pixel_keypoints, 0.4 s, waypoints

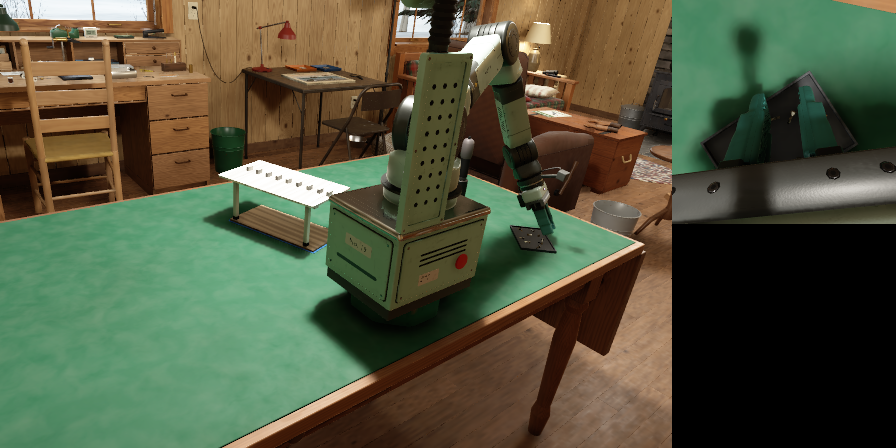R 585 11 1447, 38 92 11, -49 30 -82, 28. Camera 1392, 8 -90 -42

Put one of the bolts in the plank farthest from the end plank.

R702442489706498506712506502
